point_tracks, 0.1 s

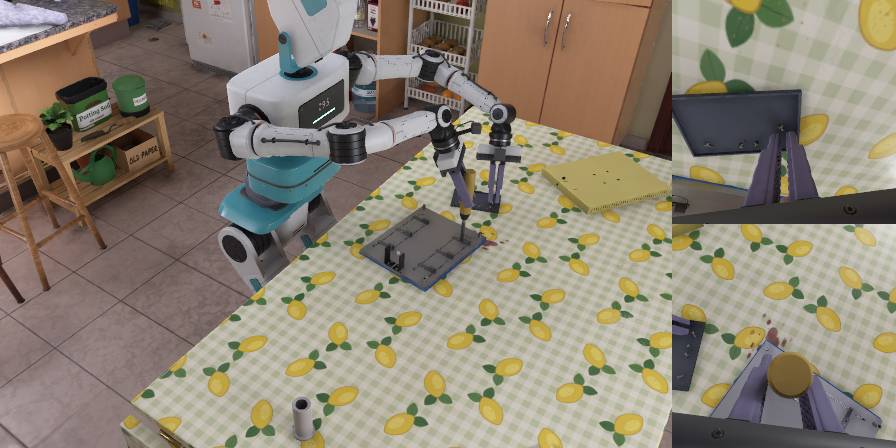R 362 -68 1710, 42 79 45, -29 59 -75, 31. L 486 -78 1939, -5 97 23, 99 9 -14, 8. Base. Camera 1153, -2 -79 -61
0: (453.3, 161.2, 1.656)
1: (469.2, 192.7, 1.729)
2: (466.7, 203.2, 1.691)
10: (497.0, 158.9, 1.912)
11: (497.2, 198.0, 1.937)
12: (488.0, 197.3, 1.941)
base: (0.000, 0.000, 0.000)

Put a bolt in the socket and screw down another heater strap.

0: (453.1, 161.8, 1.658)
1: (468.4, 196.5, 1.719)
2: (467.4, 200.6, 1.704)
10: (497.0, 159.0, 1.912)
11: (497.5, 198.1, 1.937)
12: (487.9, 197.3, 1.942)
